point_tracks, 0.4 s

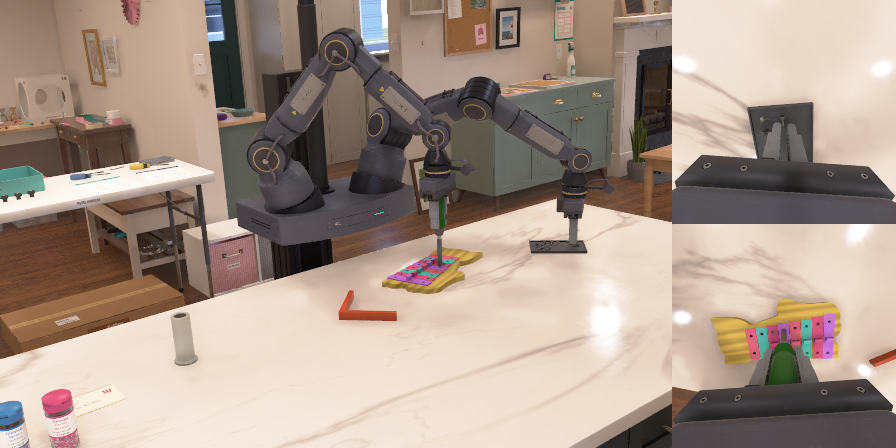R 261 -5 1852, 6 96 28, -57 27 -77, 29. L 654 40 2010, 6 96 28, -36 28 -89, 8. Base. Camera 1434, -7 -96 -28
0: (436.6, 174.9, 1.818)
1: (442.0, 218.4, 1.871)
2: (433.0, 223.6, 1.833)
10: (573.4, 195.3, 1.977)
11: (571.9, 239.1, 1.997)
12: (572.6, 236.0, 2.023)
base: (0.000, 0.000, 0.000)

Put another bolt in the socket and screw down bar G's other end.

0: (436.3, 177.1, 1.819)
1: (439.6, 222.0, 1.861)
2: (435.9, 224.1, 1.845)
10: (573.6, 198.8, 1.979)
11: (573.3, 242.5, 1.999)
12: (571.4, 239.3, 2.027)
